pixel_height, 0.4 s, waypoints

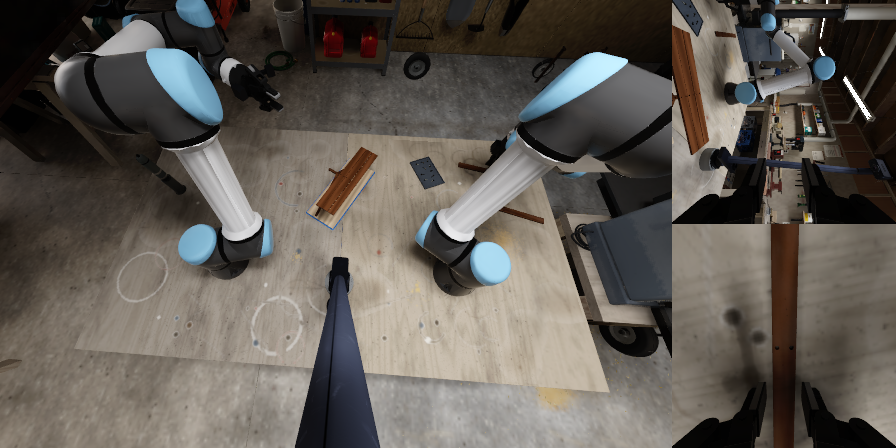R 663 796 592, 0 100 0, -28 0 -96, 34. L -181 471 580, 78 0 -63, 0 -100 0, 34. Camera 839, 0 93 37, 100 0 0

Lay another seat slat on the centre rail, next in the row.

R487167022 L273099368
